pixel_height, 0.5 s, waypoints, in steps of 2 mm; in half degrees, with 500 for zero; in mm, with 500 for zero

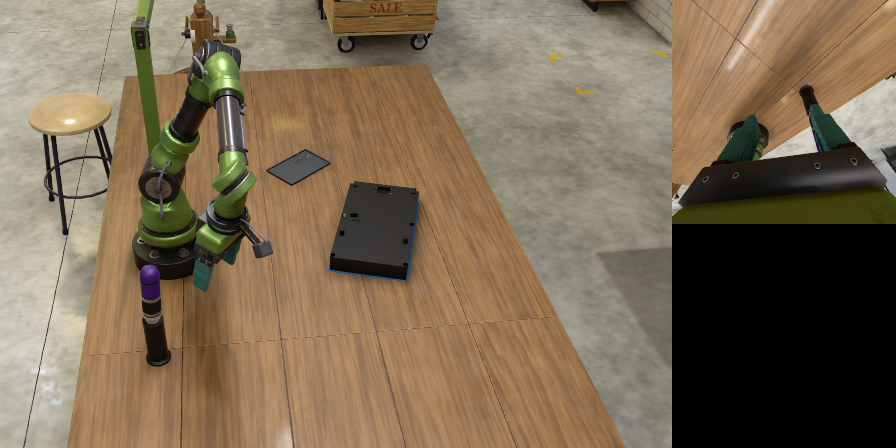R -190 918 1053, -22 97 12, -47 1 -88, 72. Camera 1902, 2 61 79, 100 -3 0

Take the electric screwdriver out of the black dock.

R165276499502517504500
